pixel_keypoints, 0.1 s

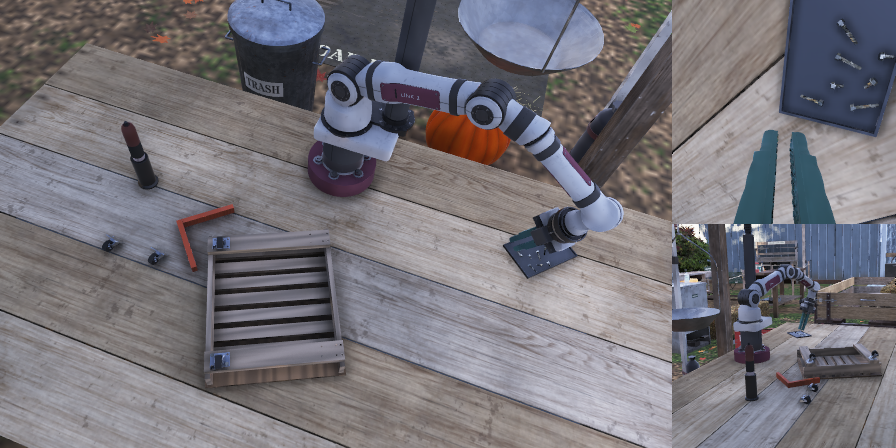R 407 42 1124, -29 25 93, 38 92 -13, 10. Camera 986, 7 -56 -83

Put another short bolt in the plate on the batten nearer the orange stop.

R730490518696507518700526514
